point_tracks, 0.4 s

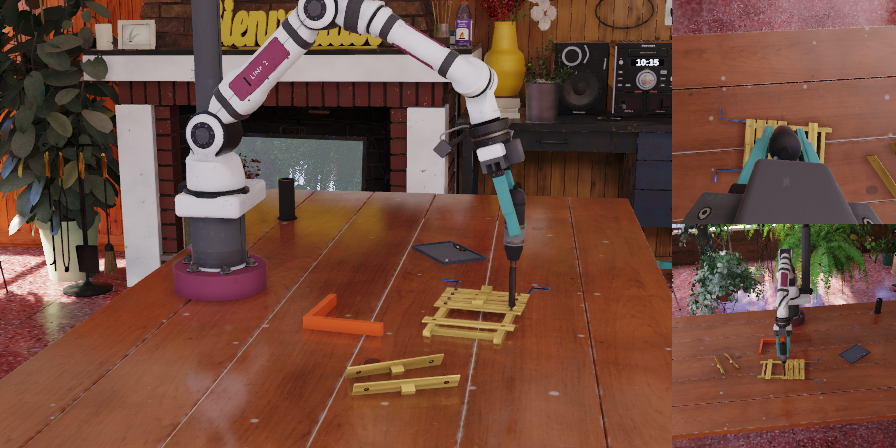R 292 1 1539, 29 95 11, -35 22 -91, 33. Camera 514, -1 -97 -23
0: (494.8, 153.0, 1.525)
1: (518.0, 220.4, 1.563)
2: (512.2, 227.5, 1.515)

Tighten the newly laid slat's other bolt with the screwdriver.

0: (494.4, 155.7, 1.527)
1: (516.1, 225.1, 1.550)
2: (513.9, 227.8, 1.532)
